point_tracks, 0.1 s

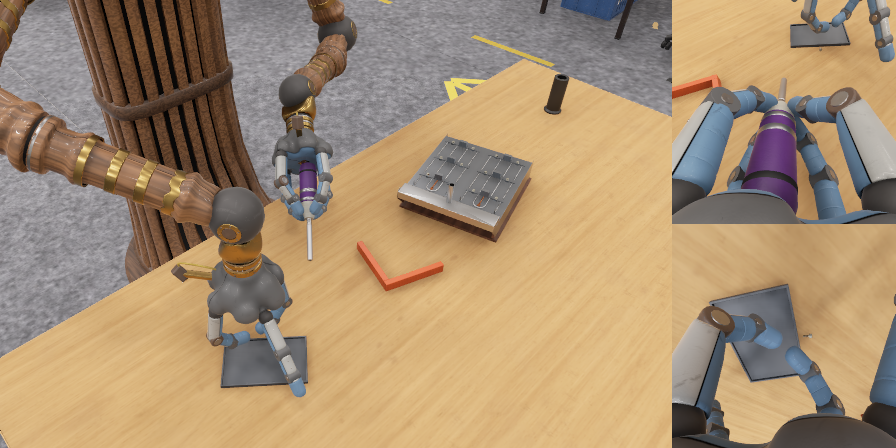R -146 196 1017, -1 74 68, 80 -40 44, 13, tips 0 -16 163, 146 0 158, 0 16 163, -146 0 157. L -60 -27 1180, 9 93 -35, -72 -19 -67, 18, tips 0 19 177, 23 0 178, 1 -18 177, -15 0 177. Base. Camera 1630, 0 -74 -68
0: (245.8, 289.3, 0.936)
1: (244.2, 338.8, 1.009)
2: (260.2, 329.9, 1.024)
3: (0.000, -0.016, 0.163)
4: (0.146, 0.000, 0.158)
5: (0.000, 0.016, 0.163)
6: (-0.146, 0.000, 0.157)
10: (301.4, 157.3, 1.222)
11: (298.4, 207.7, 1.167)
12: (312.3, 211.5, 1.193)
13: (0.000, 0.019, 0.177)
14: (0.023, 0.000, 0.178)
15: (0.001, -0.018, 0.177)
16: (-0.015, 0.000, 0.177)
base: (0.000, 0.000, 0.000)

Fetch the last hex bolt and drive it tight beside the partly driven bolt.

0: (238.1, 294.3, 0.923)
1: (239.0, 345.9, 0.994)
2: (251.5, 333.2, 1.014)
4: (0.145, 0.000, 0.158)
6: (-0.147, 0.000, 0.156)
10: (286.8, 170.6, 1.198)
11: (286.5, 223.6, 1.148)
12: (295.1, 225.6, 1.163)
13: (0.003, 0.004, 0.168)
14: (-0.013, 0.000, 0.152)
15: (0.009, 0.005, 0.161)
16: (-0.006, -0.001, 0.173)
